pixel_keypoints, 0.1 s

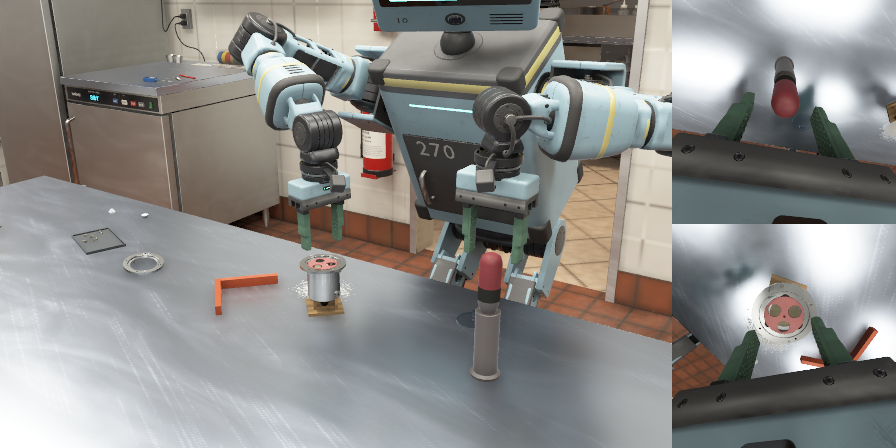R -27 27 1343, 3 93 36, -79 24 -56, 62. L 239 39 1074, 2 94 35, -80 -19 57, 67. Base. Camera 630, -3 -94 -34

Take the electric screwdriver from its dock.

R482430500 L658452510632555506677572513 B500500500
